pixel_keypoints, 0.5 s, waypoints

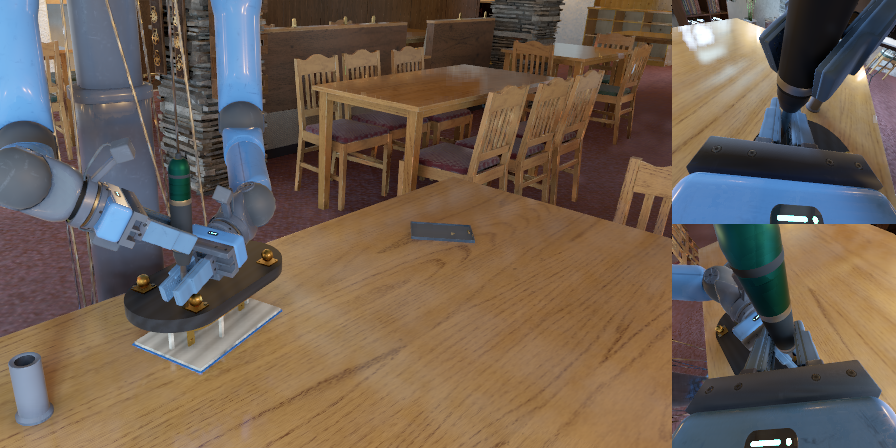R -220 18 867, 75 33 58, 46 37 -81, 30. L -232 97 879, -41 58 -70, -91 -21 36, 14. Base. Camera 573, 3 -92 -38

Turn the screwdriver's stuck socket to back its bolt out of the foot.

R265476503345514489349522516 L384525500327594503354606497 B500500500
